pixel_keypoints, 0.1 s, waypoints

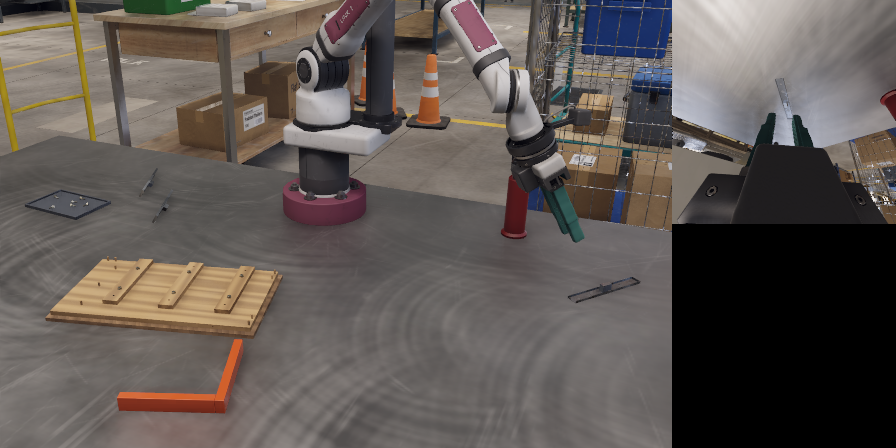R 357 8 1056, 48 79 38, -17 -35 92, 24. Camera 1318, -1 -91 -41

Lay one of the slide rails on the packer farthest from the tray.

R764433514776544524755528520
